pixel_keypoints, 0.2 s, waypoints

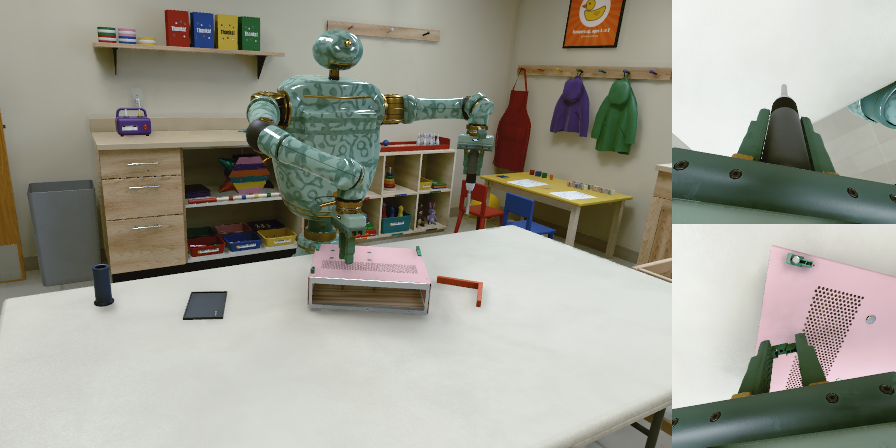R 26 83 1277, -4 96 29, -39 -28 88, 27. L 455 -177 1672, -4 96 29, -95 -12 27, 33. Base. Camera 600, 4 -95 -30

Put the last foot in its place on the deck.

R515482493513554495512546491 L638365500631419497637420503 B500500500
